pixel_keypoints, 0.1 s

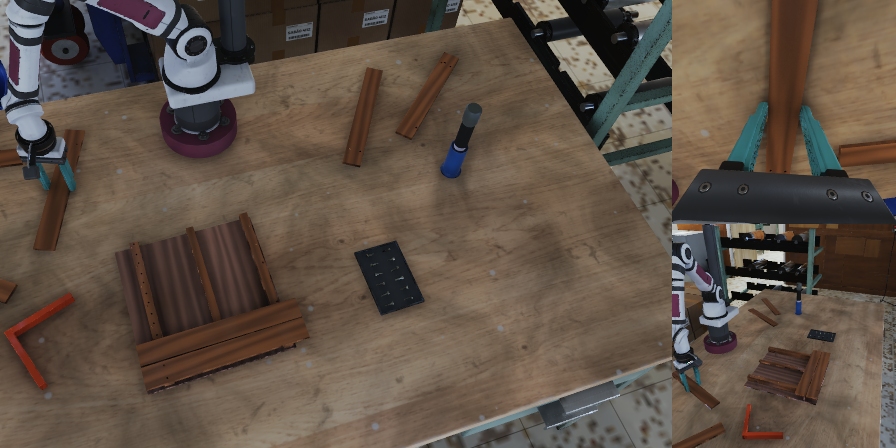R -584 -84 1401, -8 52 85, -100 -5 -7, 41. Camera 1210, 8 -52 -85

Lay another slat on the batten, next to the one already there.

R207385497237438497210436497
